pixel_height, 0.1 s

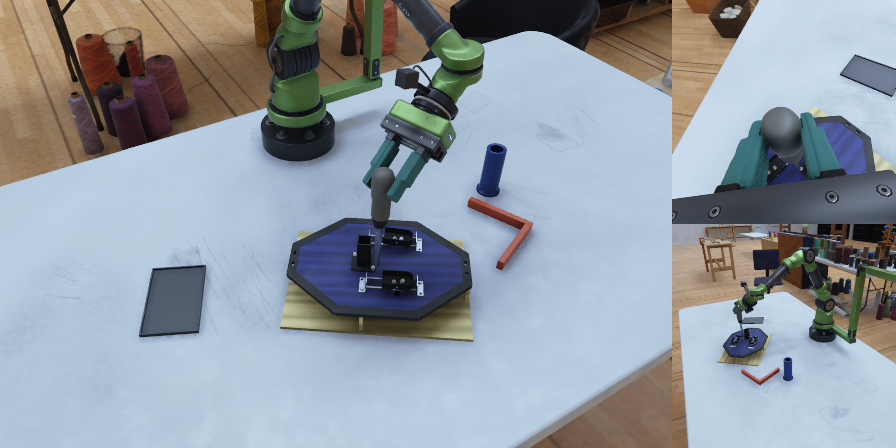R 65 533 653, -54 58 -61, -75 -2 66, 34. Camera 768, -1 68 73, 100 1 0

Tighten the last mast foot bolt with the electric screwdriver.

R380187232500500500466
